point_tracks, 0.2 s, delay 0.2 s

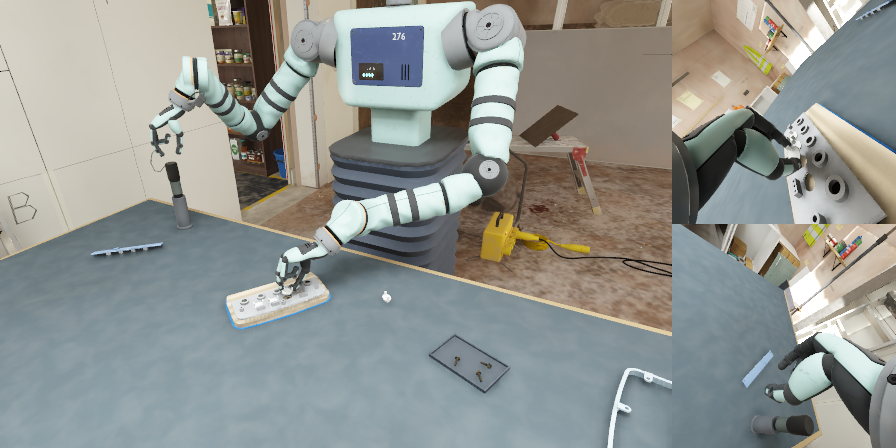R -420 -184 1030, 5 90 44, -95 18 -26, 15, tips 13 20 104, 13 59 105, 5 36 62. L -104 133 881, -29 92 27, 86 12 50, 9, tips 13 -23 104, 13 -53 106, 5 -37 54. Base. Camera 549, -4 -90 -44
0: (157.3, 101.4, 0.977)
1: (175.9, 149.3, 1.035)
2: (161.3, 151.1, 1.026)
3: (0.013, 0.020, 0.104)
4: (0.013, 0.059, 0.105)
5: (0.005, 0.036, 0.062)
10: (301.8, 234.2, 0.848)
11: (293.0, 285.1, 0.888)
12: (280.7, 284.5, 0.873)
13: (0.013, -0.023, 0.104)
14: (0.013, -0.053, 0.106)
15: (0.005, -0.037, 0.054)
base: (0.000, 0.000, 0.000)

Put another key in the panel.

0: (157.4, 101.3, 0.977)
1: (175.9, 149.3, 1.035)
2: (161.4, 151.1, 1.026)
3: (0.012, 0.020, 0.104)
4: (0.013, 0.058, 0.105)
5: (0.005, 0.037, 0.063)
10: (304.8, 238.4, 0.853)
11: (291.9, 288.7, 0.889)
12: (283.5, 288.0, 0.878)
13: (0.014, -0.029, 0.102)
14: (0.014, -0.047, 0.104)
